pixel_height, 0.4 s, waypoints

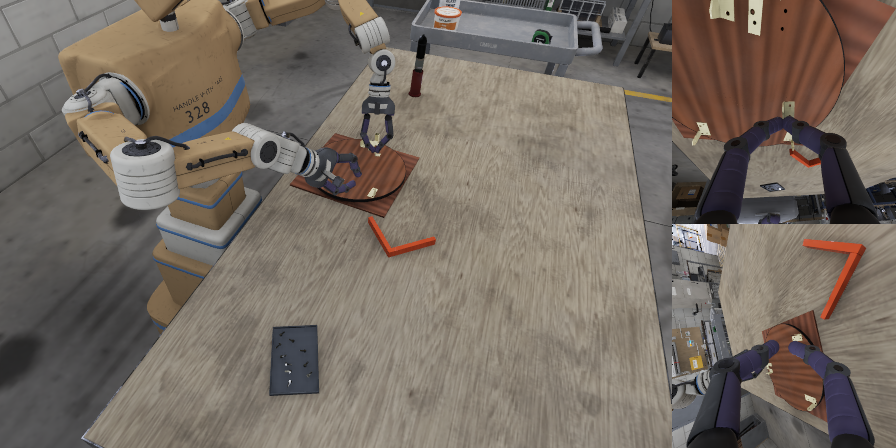R 47 658 799, 67 61 42, -48 79 -39, 10, tips 0 -14 146, 0 13 146. L 122 737 1034, -2 94 -35, 98 -5 -19, 0, tips 0 6 146, 0 -7 146. Base. Camera 824, 1 71 70, 100 -1 0

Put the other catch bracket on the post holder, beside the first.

R352178166500500500501t500500500i500499500 L376142082543518481500t500490495i500515493 B500500500
